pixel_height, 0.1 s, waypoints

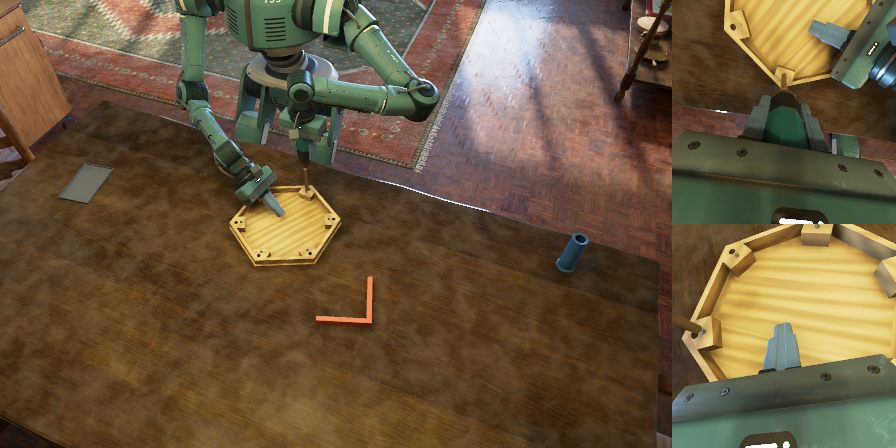R -155 1088 956, 62 67 -40, -53 0 -85, 0. L -80 931 1026, 0 100 1, -92 0 39, 34. Base. Camera 1111, 0 77 64, 100 0 0

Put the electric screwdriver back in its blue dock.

R278212019501500501500 L304148195500500500466 B500501500
